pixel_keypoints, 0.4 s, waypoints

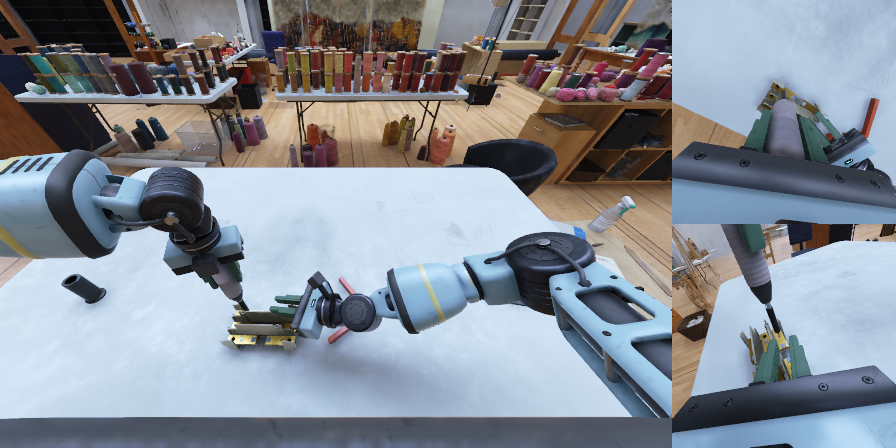R -137 192 531, -91 7 41, 26 -68 69, 16. L -226 113 461, 0 71 71, 95 -23 23, 36. Base. Head 0 45. Camera 603, 0 -71 -71

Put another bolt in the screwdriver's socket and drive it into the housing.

R486625502438630503445610502 L366525505395579495385584513 B500500500 E500500
